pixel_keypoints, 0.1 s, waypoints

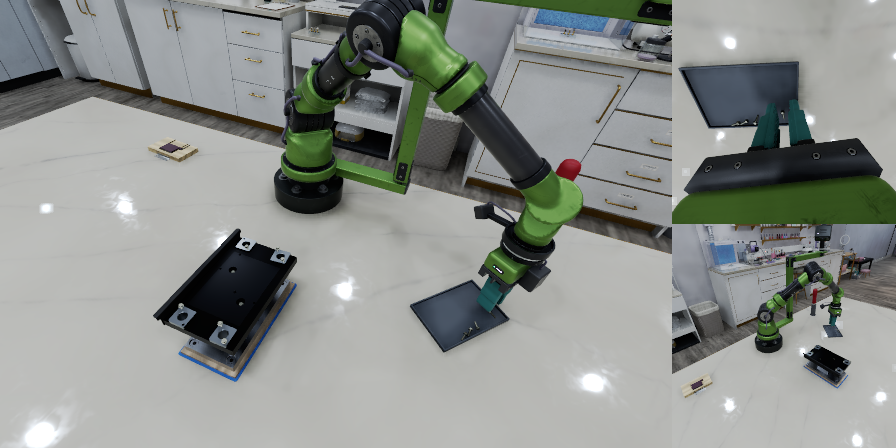R 275 132 582, -6 74 67, 83 -33 44, 18. Camera 500, 6 -74 -67

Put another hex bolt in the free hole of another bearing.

R681541503647616505657604500
